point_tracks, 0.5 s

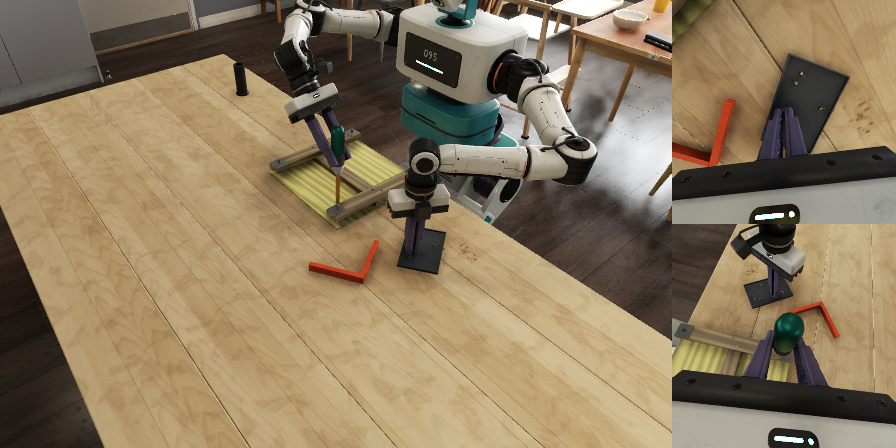R 8 -156 1182, 43 89 17, -73 45 -52, 32. L 183 57 1196, 0 76 65, 98 -12 14, 5. Base. Camera 839, -1 -76 -65
0: (316.1, 110.6, 1.162)
1: (346.0, 153.2, 1.196)
2: (330.2, 161.5, 1.169)
10: (416.2, 207.6, 1.118)
11: (416.0, 245.9, 1.198)
12: (406.0, 247.2, 1.194)
base: (0.000, 0.000, 0.000)

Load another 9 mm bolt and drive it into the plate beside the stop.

0: (316.1, 110.2, 1.162)
1: (341.3, 155.3, 1.187)
2: (335.2, 158.6, 1.177)
10: (416.3, 207.5, 1.118)
11: (415.0, 245.9, 1.197)
12: (407.0, 247.0, 1.195)
